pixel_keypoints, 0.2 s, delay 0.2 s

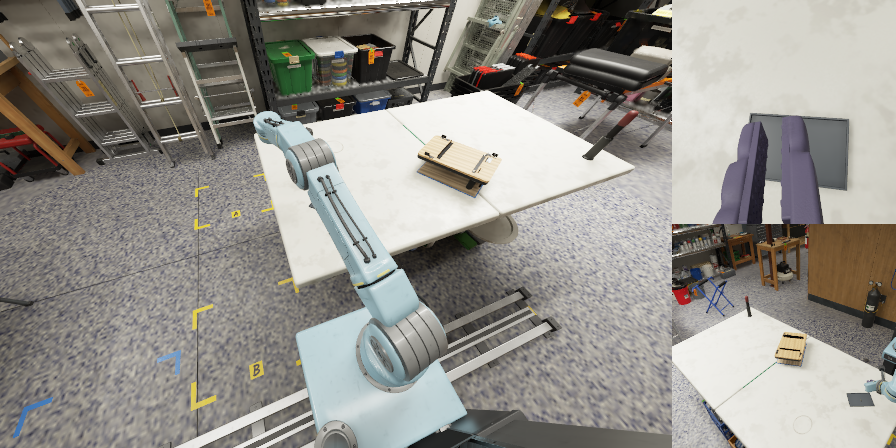R -65 -219 800, 80 50 34, -22 77 -61, 10. Base. Camera 687, 0 -62 -78

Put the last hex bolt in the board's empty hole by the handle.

R455392546 B500500500
